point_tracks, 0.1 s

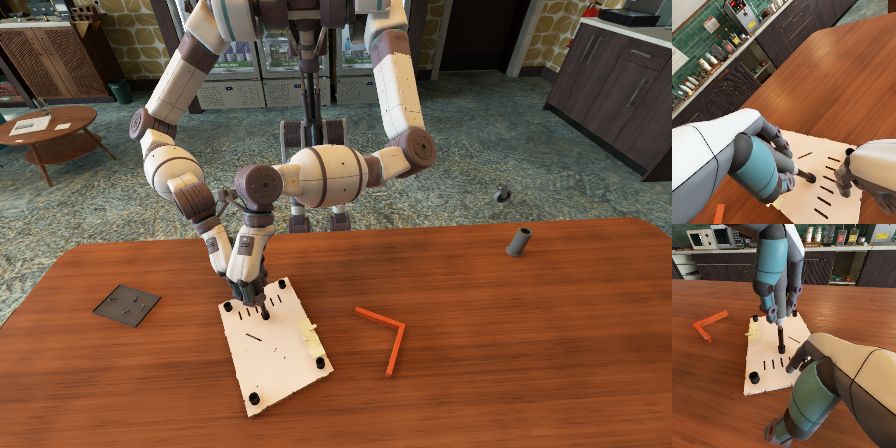R -231 137 853, 52 53 67, 4 77 -64, 60, tips 21 3 153, 21 113 155, 9 54 93. L -181 153 708, 11 70 71, 21 -71 67, 18, tips 22 -37 152, 34 -79 154, 9 -74 154. Base. Camera 1487, -2 -73 -68
0: (220.6, 251.7, 0.772)
1: (255.2, 259.6, 0.879)
2: (251.5, 284.4, 0.827)
3: (0.021, 0.003, 0.153)
4: (0.021, 0.113, 0.155)
5: (0.009, 0.054, 0.093)
10: (240.8, 256.5, 0.623)
11: (260.9, 281.3, 0.721)
12: (254.5, 295.3, 0.695)
13: (0.022, -0.037, 0.152)
14: (0.034, -0.079, 0.154)
15: (0.009, -0.074, 0.154)
base: (0.000, 0.000, 0.000)

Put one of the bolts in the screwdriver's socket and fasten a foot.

0: (220.6, 251.5, 0.772)
1: (255.2, 259.5, 0.878)
2: (251.5, 284.1, 0.827)
3: (0.022, 0.003, 0.153)
10: (240.9, 256.3, 0.621)
11: (259.8, 283.8, 0.714)
12: (255.9, 292.4, 0.698)
13: (0.027, -0.070, 0.140)
14: (0.030, -0.054, 0.144)
15: (0.009, -0.067, 0.152)
